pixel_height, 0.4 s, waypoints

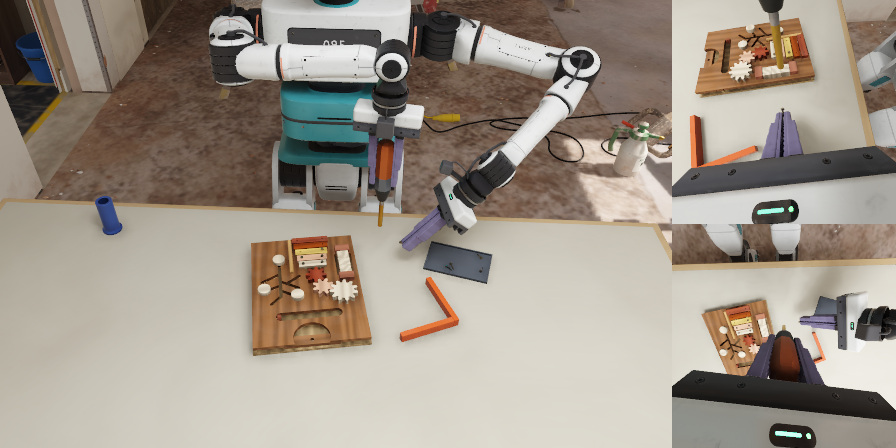R 100 723 973, -1 100 0, 97 1 -23, 33. L 168 908 974, -65 76 -6, -11 -2 99, 2. Base. Camera 975, 0 66 75, 100 0 0

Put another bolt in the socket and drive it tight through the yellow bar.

R383176254500500500490 L395239074502539544503
